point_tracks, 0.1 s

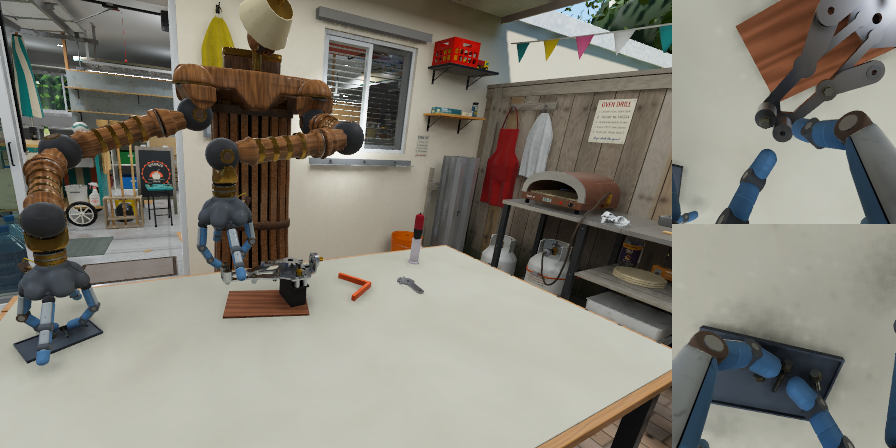R -681 261 829, -7 96 27, 90 -5 42, 16, tips 0 -18 163, 144 0 159, 0 18 163, -144 0 159. L -294 99 903, -5 96 28, 87 -10 49, 31, tips 0 25 179, 146 0 158, 0 -25 179, -146 0 158. Base. Camera 540, 7 -96 -27
0: (54.8, 283.9, 0.796)
1: (53.4, 328.9, 0.822)
2: (71.4, 326.2, 0.837)
3: (0.000, -0.018, 0.163)
4: (0.144, 0.000, 0.159)
5: (0.000, 0.018, 0.163)
6: (-0.144, 0.000, 0.159)
10: (224.8, 216.8, 0.869)
11: (236.2, 257.9, 0.915)
12: (217.0, 260.8, 0.890)
13: (0.000, 0.025, 0.179)
14: (0.146, 0.000, 0.158)
15: (0.000, -0.025, 0.179)
16: (-0.146, 0.000, 0.158)
base: (0.000, 0.000, 0.000)

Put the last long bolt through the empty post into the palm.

0: (55.2, 286.0, 0.798)
1: (53.7, 330.9, 0.823)
2: (71.8, 328.2, 0.839)
4: (0.147, 0.000, 0.157)
6: (-0.147, 0.000, 0.157)
